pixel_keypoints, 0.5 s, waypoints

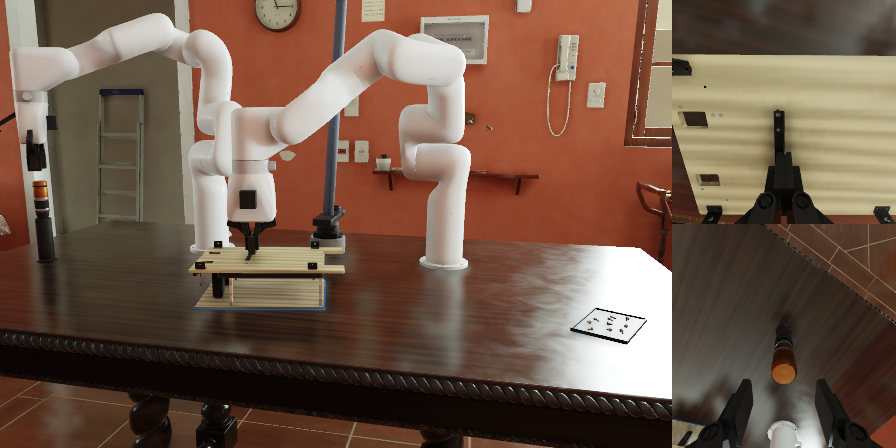R -770 -160 1426, -1 98 19, -32 -19 93, 63. L -179 39 1185, 0 98 19, 100 0 2, 0. Camera 386, 1 -98 -19

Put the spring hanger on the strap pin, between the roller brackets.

R198336500199408500205404500 L415445501421528501411528501
